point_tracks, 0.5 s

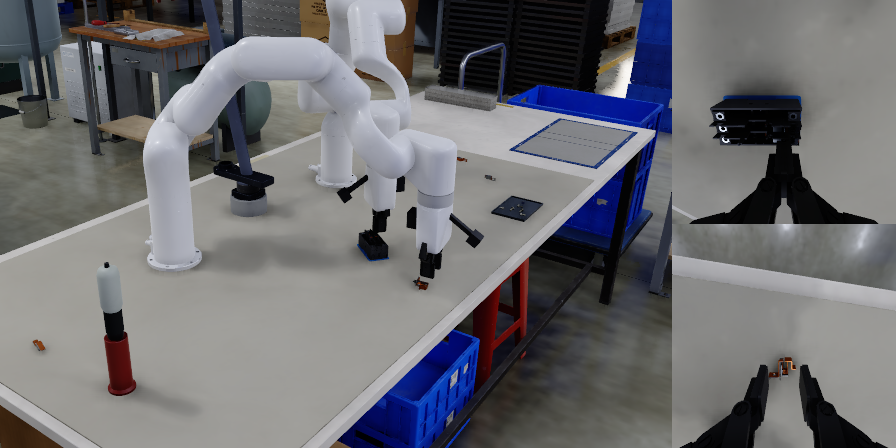R 207 85 1566, 0 89 46, -45 41 -79, 33. L 107 -4 1763, -1 91 41, -29 -40 87, 0. Camera 788, 2 -91 -41
0: (433.3, 212.6, 1.511)
1: (434.2, 256.3, 1.587)
2: (425.8, 267.4, 1.545)
10: (380.3, 175.5, 1.714)
11: (377.2, 219.7, 1.772)
12: (380.0, 222.9, 1.754)

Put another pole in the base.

0: (433.3, 212.6, 1.511)
1: (434.3, 256.3, 1.588)
2: (425.8, 267.4, 1.545)
10: (380.3, 175.1, 1.713)
11: (376.1, 218.2, 1.778)
12: (381.1, 223.9, 1.747)
